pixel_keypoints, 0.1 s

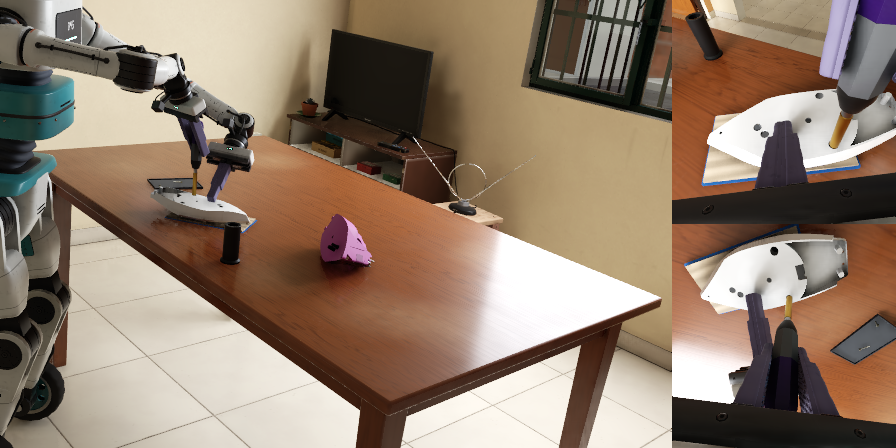R -374 -204 2174, 18 75 64, -78 -29 56, 29. L -340 -76 2179, -27 81 -52, -96 -22 17, 0. Base. Camera 726, 12 -94 -32

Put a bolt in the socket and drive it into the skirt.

R352334500369391502360385499 L390411501371460502379463502 B500500500
